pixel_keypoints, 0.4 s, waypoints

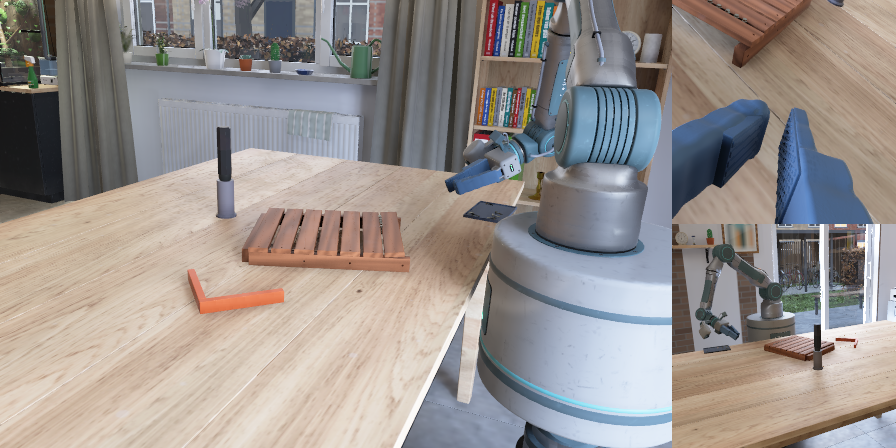R 273 -91 1321, -88 46 -5, -24 -37 90, 12. Base. Camera 405, 3 -95 -32

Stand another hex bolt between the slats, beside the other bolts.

R686416520635435550636430549 B500500500
